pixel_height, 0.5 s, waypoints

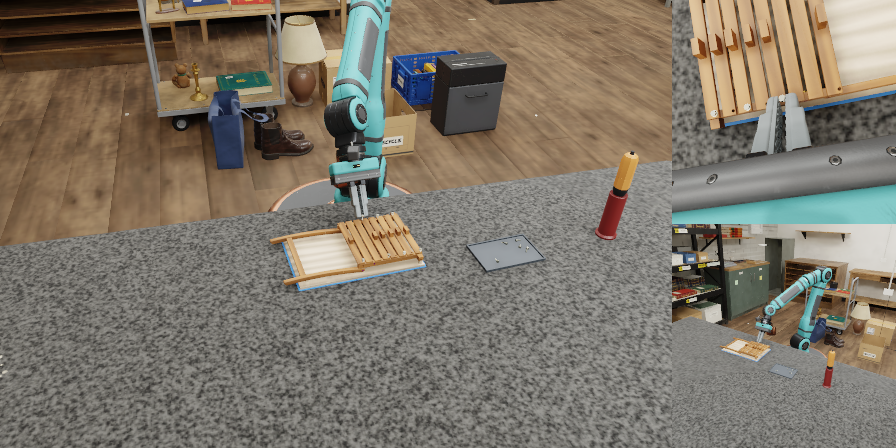R 61 807 1168, 16 81 -56, -96 0 -28, 6. Base. Camera 855, 0 58 81, 100 0 0

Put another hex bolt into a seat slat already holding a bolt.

R360212045500500500494 B500500500
